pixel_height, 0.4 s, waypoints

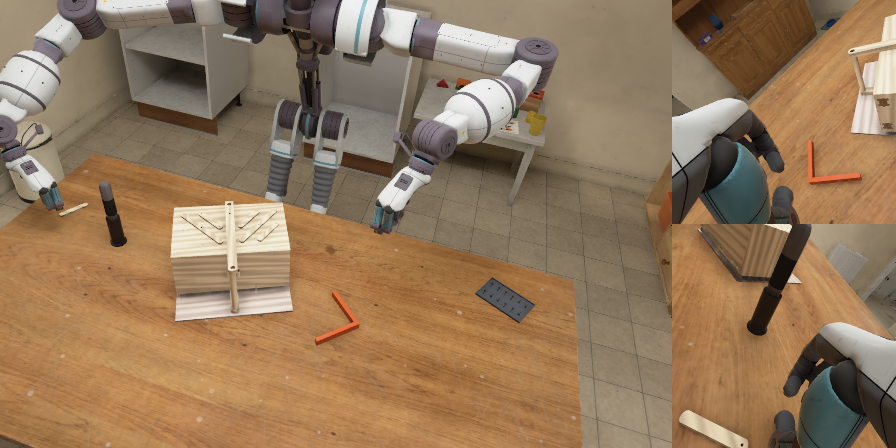R -769 1078 1243, 8 100 5, 71 -2 -70, 9, tips 24 37 134, 26 78 135, 8 55 93. L 206 877 1009, 0 100 0, 60 0 80, 8, tips 24 -38 133, 26 -79 136, 9 -54 93. Base. Camera 1150, 6 65 75, 100 -8 0

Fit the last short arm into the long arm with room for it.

R050209046502509502501t500500500i500500500m500500500 L387227273500500500499t500500499m500500500 B500500500
